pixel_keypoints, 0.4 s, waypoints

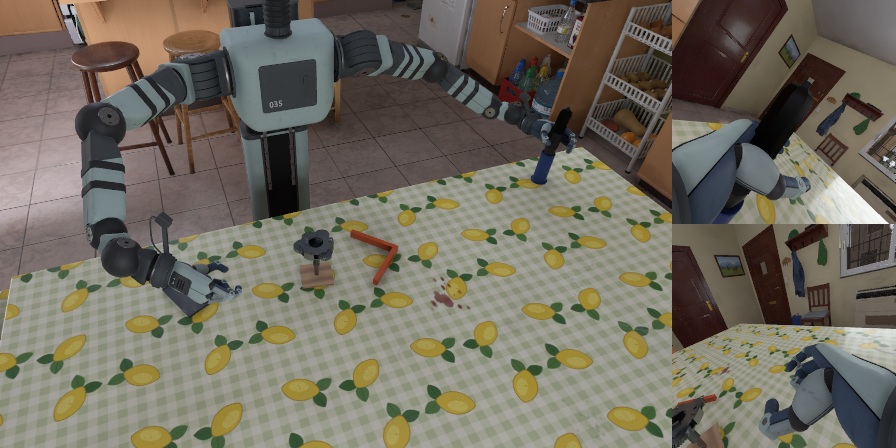R -192 104 905, 72 0 70, 58 56 -60, 29, tips 13 11 91, 13 68 92, 5 36 62, -8 34 55. L 618 -224 1316, -17 66 -73, -99 -11 13, 46, tips 12 -10 105, 18 -69 105, 3 -69 105, -11 -69 102. Base. Camera 882, 1 -74 -68

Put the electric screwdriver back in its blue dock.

R339588500392567502406593498t500500500i500500500m500500500r500500500 L713346500706377501735380499t500506500i500495500m500495500r500495500 B500500500
